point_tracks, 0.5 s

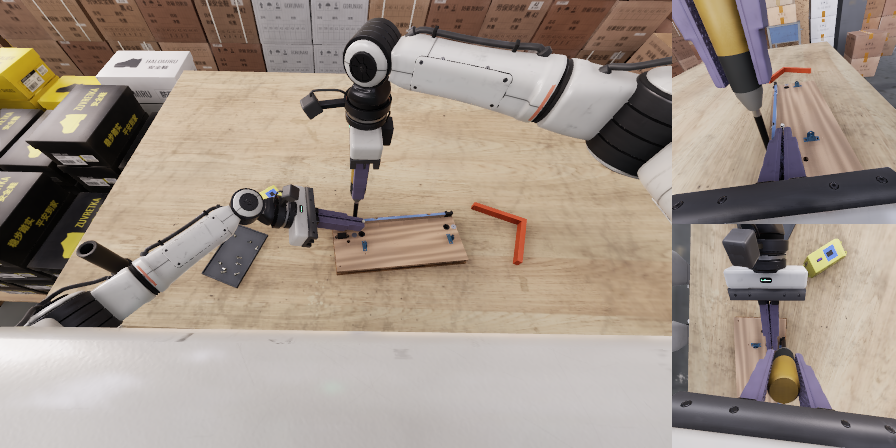R 46 -81 554, 0 52 86, 2 -86 52, 34. L 52 1 634, 89 13 44, 12 85 -51, 2. Base. Camera 593, 0 -52 -86
0: (362.1, 139.7, 0.451)
1: (357.4, 194.8, 0.540)
2: (356.7, 174.8, 0.568)
10: (310.0, 216.1, 0.582)
11: (357.3, 227.2, 0.628)
12: (355.7, 219.4, 0.640)
base: (0.000, 0.000, 0.000)

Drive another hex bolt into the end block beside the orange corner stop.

0: (362.1, 139.6, 0.451)
1: (357.4, 193.1, 0.542)
2: (356.9, 176.7, 0.565)
10: (343.7, 234.3, 0.543)
11: (387.9, 232.4, 0.605)
12: (383.0, 224.5, 0.616)
